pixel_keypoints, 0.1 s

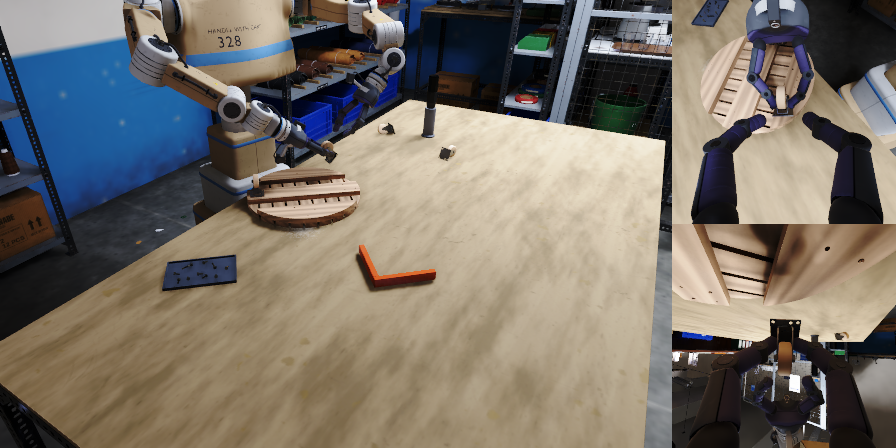R -25 -205 1350, 76 28 59, -44 -45 78, 14, tips 0 -14 145, 0 16 146. L 17 -268 1347, -59 81 6, -46 -40 80, 42, tips 0 30 146, 0 -29 146. Base. Camera 606, 0 -86 -51

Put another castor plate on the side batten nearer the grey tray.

R453362491488389496485386488t500521490i500469483 L534292505506344512516349503t500505500i500494500 B500500500
